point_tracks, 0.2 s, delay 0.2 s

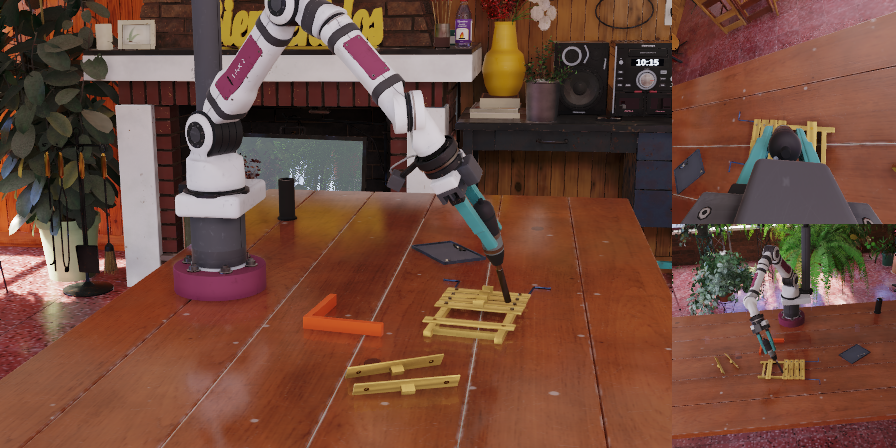R 243 14 1487, 57 74 37, -28 60 -75, 33. Camera 514, -1 -97 -23
0: (450.4, 174.2, 1.443)
1: (492.9, 222.0, 1.507)
2: (487.6, 242.3, 1.468)

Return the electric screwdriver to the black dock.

0: (451.0, 172.2, 1.449)
1: (491.6, 226.0, 1.502)
2: (489.7, 233.7, 1.487)
